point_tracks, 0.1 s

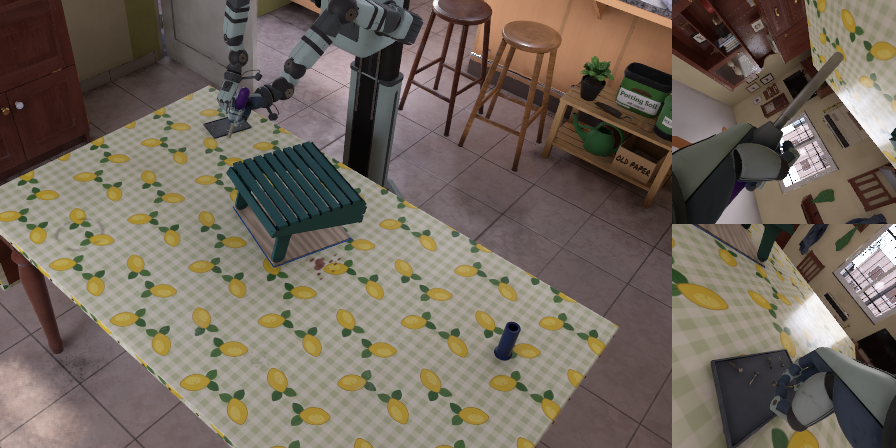R -385 -403 2439, -1 75 66, -47 58 -66, 0, tips 14 35 90, 16 45 92, 6 38 53, -8 36 47. L -301 -294 1965, -26 83 -49, 94 33 7, 0, tips 29 -52 87, 17 -30 59, 5 -29 59, -7 -26 55. Base. Camera 1449, 7 -72 -69
0: (226.2, 83.0, 2.360)
1: (230.9, 111.0, 2.446)
2: (227.8, 113.6, 2.432)
3: (0.014, 0.035, 0.090)
4: (0.016, 0.045, 0.092)
5: (0.006, 0.038, 0.053)
6: (-0.008, 0.036, 0.047)
10: (245.5, 92.6, 2.023)
11: (235.4, 124.0, 1.966)
12: (229.0, 121.6, 1.964)
13: (0.029, -0.052, 0.087)
14: (0.017, -0.030, 0.059)
15: (0.005, -0.029, 0.059)
16: (-0.007, -0.026, 0.055)
base: (0.000, 0.000, 0.000)

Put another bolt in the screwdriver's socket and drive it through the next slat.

0: (221.1, 81.2, 2.348)
1: (229.4, 110.0, 2.430)
2: (225.9, 112.5, 2.417)
3: (0.018, 0.050, 0.080)
4: (0.019, 0.030, 0.081)
5: (0.005, 0.037, 0.053)
10: (245.7, 95.2, 2.067)
11: (235.0, 127.8, 2.019)
12: (228.8, 125.1, 2.016)
13: (0.029, -0.054, 0.086)
14: (0.018, -0.038, 0.047)
15: (0.005, -0.038, 0.050)
16: (-0.008, -0.036, 0.045)
